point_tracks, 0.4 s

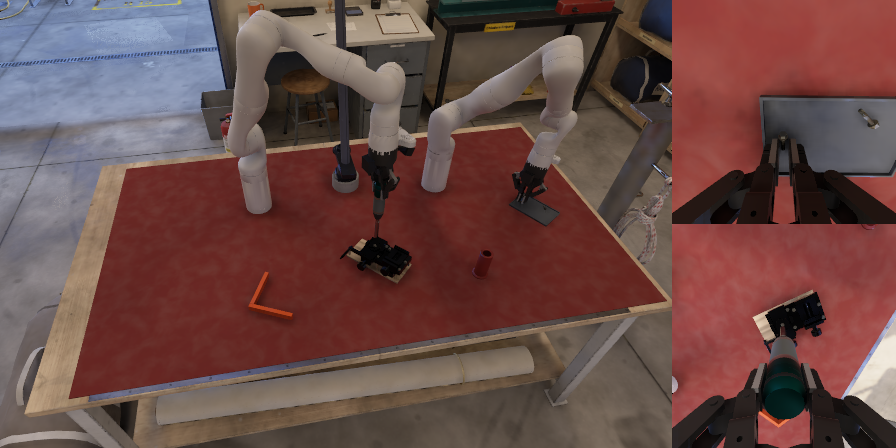R 122 -98 1214, 2 71 71, 50 60 -62, 33. L 674 -99 1589, -9 76 65, 68 52 -52, 9. Camera 1093, 0 -70 -71
0: (381.7, 151.4, 1.129)
1: (374.0, 182.0, 1.231)
2: (384.8, 192.6, 1.198)
10: (534.7, 167.4, 1.511)
11: (525.7, 197.4, 1.581)
12: (518.4, 193.4, 1.596)

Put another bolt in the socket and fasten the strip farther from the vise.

0: (381.5, 150.9, 1.129)
1: (377.1, 184.8, 1.220)
2: (381.2, 188.9, 1.207)
10: (534.5, 167.8, 1.512)
11: (525.0, 197.4, 1.583)
12: (518.9, 194.1, 1.596)
